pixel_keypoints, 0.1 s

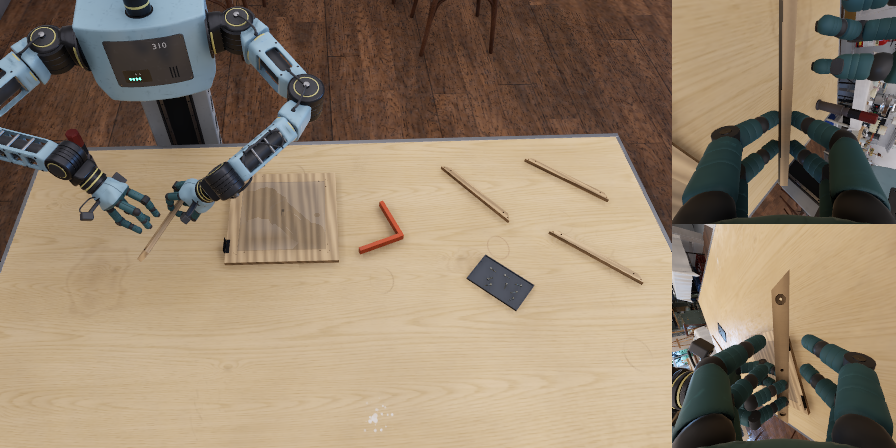R -462 -8 1307, 66 61 44, -67 22 71, 36, tips 19 -26 131, 19 26 131, -19 26 131, -19 -26 131. L -399 -48 1370, -67 22 71, -66 -61 -44, 6, tips 19 12 130, 19 -10 131, -19 -11 130, -19 11 130. Base. Camera 1995, 1 -59 -81

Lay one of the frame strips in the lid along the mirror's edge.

R269447500t500500500i500500500m500500500r500500500 L367452500341467501346474499t500485493i500526484m500526485r500474485 B500500500
